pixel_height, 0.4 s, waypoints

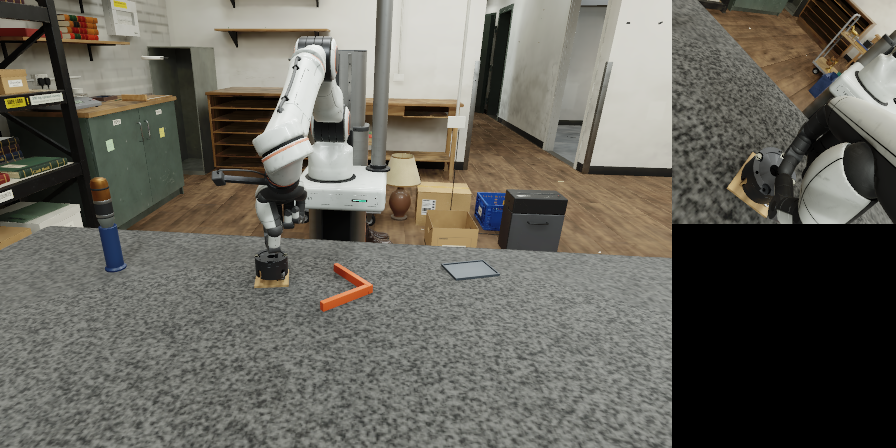R -137 398 861, -1 100 3, -20 -3 98, 0, tips 25 58 154, 27 75 156, 10 62 95, -15 60 84, -30 58 76. Base. Camera 487, 0 36 93, 100 -1 0

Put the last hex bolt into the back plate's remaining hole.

R272252081500500500501t501502500i501497498m500500500r500500500l500500500 B500500500
